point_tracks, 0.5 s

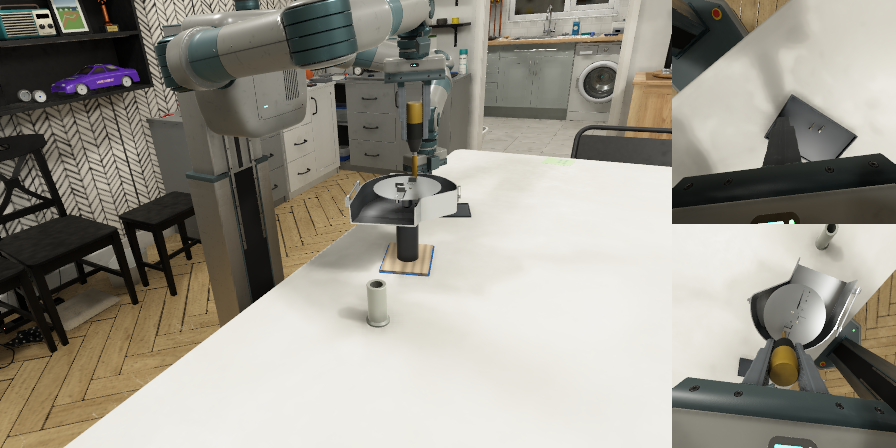R 180 -208 1039, 8 90 42, -99 3 12, 36. L 271 -58 1377, 8 91 41, 86 -27 44, 0. Base. Camera 563, -8 -91 -42
0: (413.1, 78.1, 0.989)
1: (425.9, 131.7, 1.036)
2: (401.1, 133.1, 1.042)
10: (424.1, 165.9, 1.328)
11: (426.6, 203.0, 1.381)
12: (421.6, 204.6, 1.372)
base: (0.000, 0.000, 0.000)

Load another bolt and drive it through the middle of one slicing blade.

0: (413.1, 80.5, 0.991)
1: (423.6, 134.0, 1.039)
2: (403.2, 135.0, 1.044)
10: (429.1, 162.7, 1.300)
11: (432.6, 200.1, 1.356)
12: (424.8, 202.7, 1.343)
